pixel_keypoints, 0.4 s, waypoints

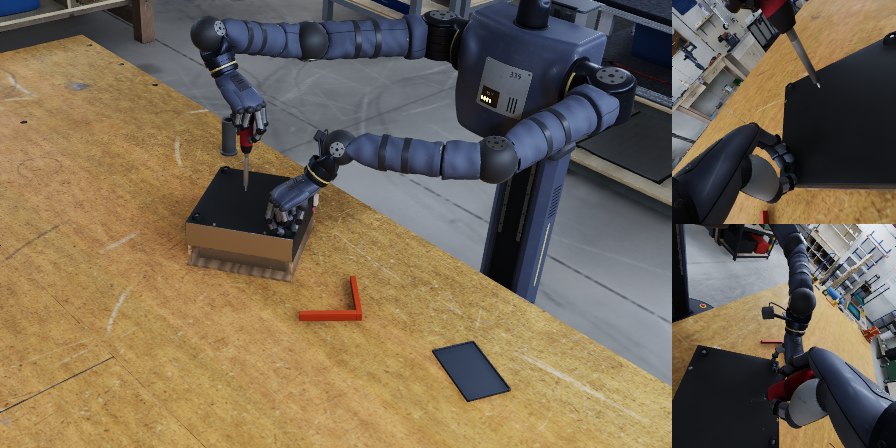R -191 -195 1825, -11 81 58, 80 42 -43, 21, tips 15 29 124, 23 65 125, 6 65 125, -10 43 56, -22 42 51. L -107 6 1837, -6 83 55, 97 -8 22, 14, tips 15 -30 124, 24 -59 125, 6 -60 125, -10 -43 56, -22 -42 51. Base. Camera 1152, 6 -83 -55

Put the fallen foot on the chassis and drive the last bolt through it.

R413287500406359498416365501t502519494i499490497m500492497r500500500l500500500 L450432499454503499445504500t501489497i499505499m500505498r500500500l501501501 B500500500
